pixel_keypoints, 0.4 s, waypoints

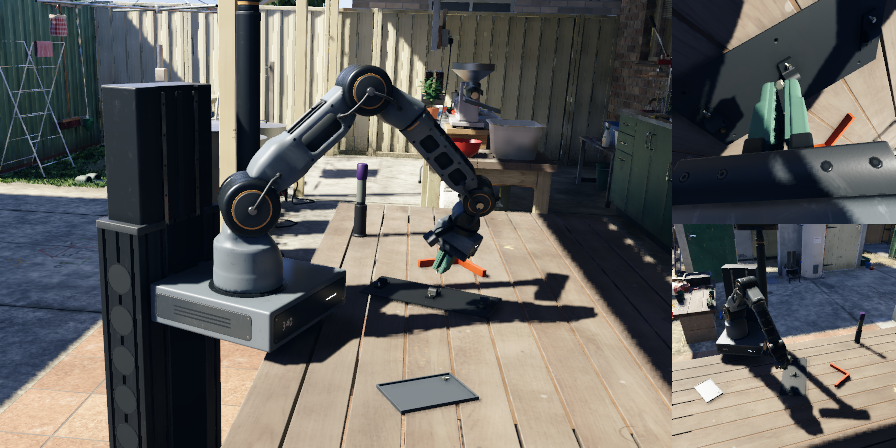R 240 92 1550, -32 80 50, -74 -54 40, 6. Base. Camera 571, 3 -97 -25

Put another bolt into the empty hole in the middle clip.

R612485588606560557599557555 B500500500
